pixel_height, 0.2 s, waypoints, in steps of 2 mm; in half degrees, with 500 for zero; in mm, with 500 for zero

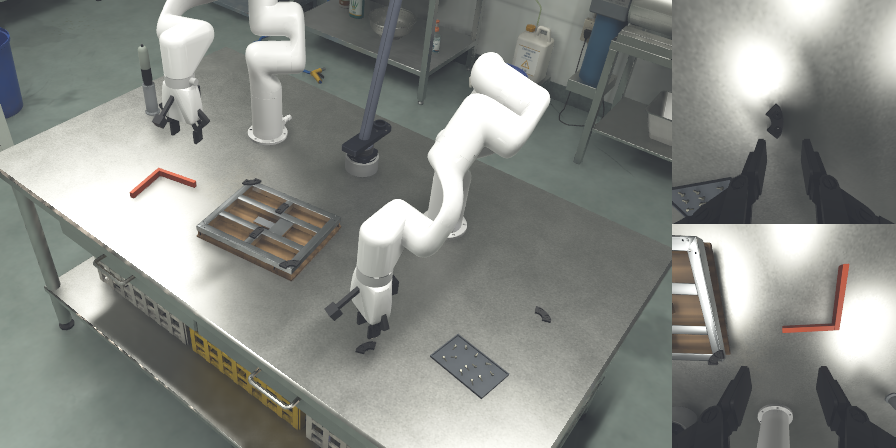R -365 1037 1548, 0 100 0, -88 0 48, 68. L 113 1156 997, 0 100 0, -47 0 88, 37. Camera 1989, 2 66 75, 100 -3 0

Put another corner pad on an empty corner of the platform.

R185130476500500500500 L371326415500500500500
